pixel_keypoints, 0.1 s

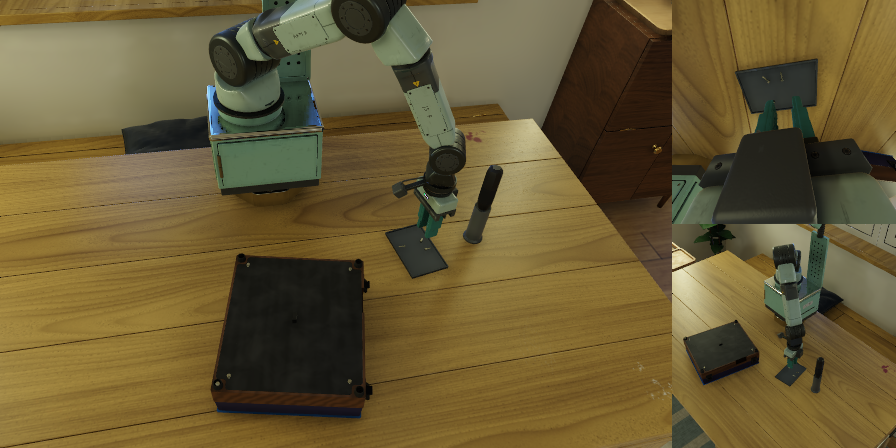R 209 7 1214, -5 68 73, 41 68 -61, 24. Camera 973, 5 -68 -73

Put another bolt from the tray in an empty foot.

R598460520583506518593525518
